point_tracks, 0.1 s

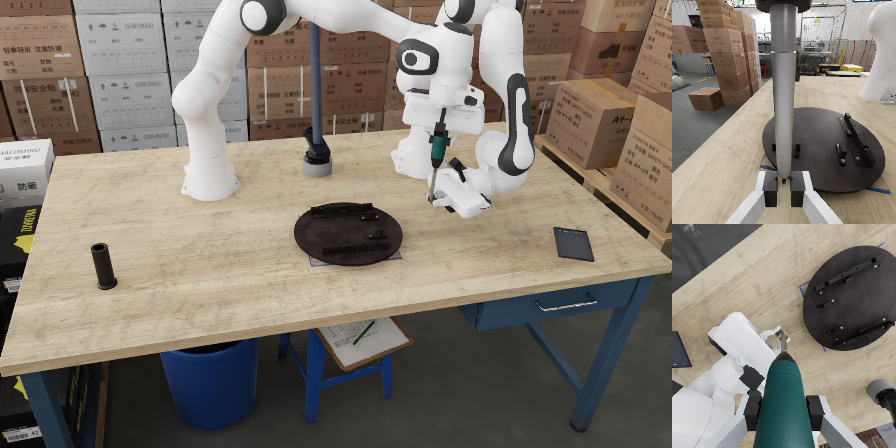R 267 -216 1498, -5 84 54, -97 -18 19, 36. L 269 -67 1603, -92 30 -26, -39 -53 76, 10. Camera 961, 4 -83 -56
0: (446.2, 93.8, 1.433)
1: (450.1, 140.4, 1.493)
2: (428.3, 137.1, 1.503)
10: (470.5, 186.5, 1.635)
11: (430.2, 196.0, 1.615)
12: (435.9, 201.5, 1.592)

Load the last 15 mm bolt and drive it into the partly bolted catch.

0: (446.4, 92.9, 1.431)
1: (448.5, 139.2, 1.492)
2: (430.3, 136.5, 1.501)
10: (472.8, 185.4, 1.636)
11: (432.4, 195.2, 1.616)
12: (438.0, 200.6, 1.594)
